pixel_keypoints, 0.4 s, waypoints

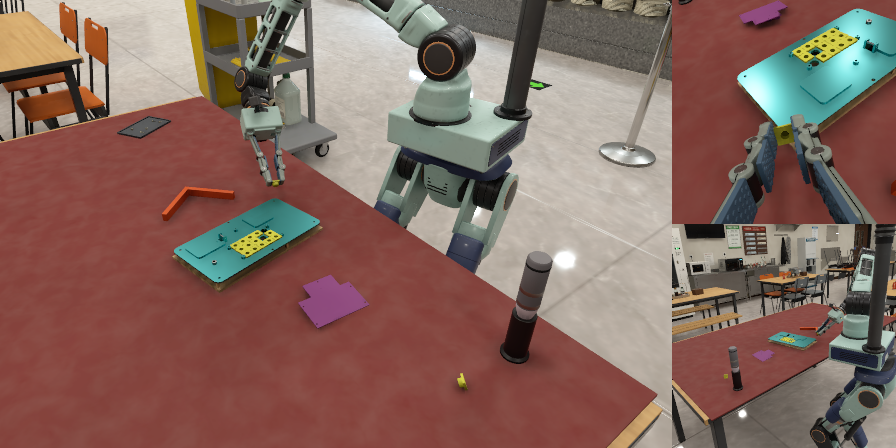R -151 -117 1249, 25 91 -32, -94 15 -32, 18. Base. Camera 671, -1 -83 -56

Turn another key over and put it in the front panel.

R419373389437449435425453431
